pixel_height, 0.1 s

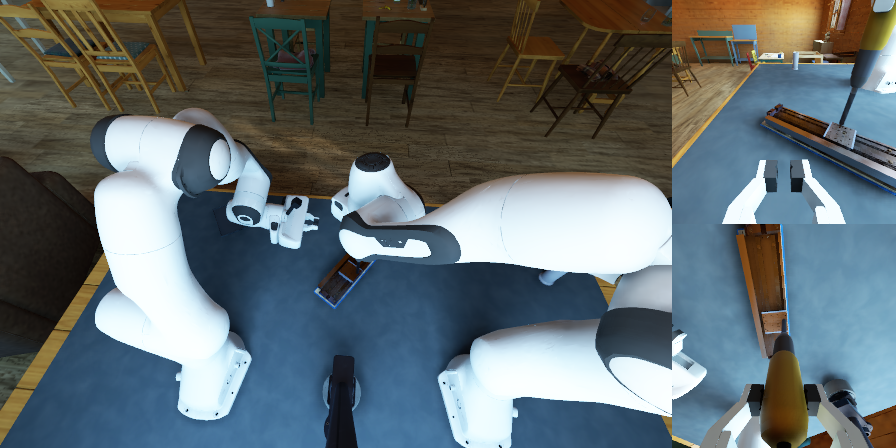R 71 661 428, 0 100 1, 71 0 -70, 34. L -72 787 574, 99 15 -9, -9 0 -100, 11. Camera 904, 0 81 59, 100 0 0

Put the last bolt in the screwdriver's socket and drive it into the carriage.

R361239240500500500466 L306221121500500500535
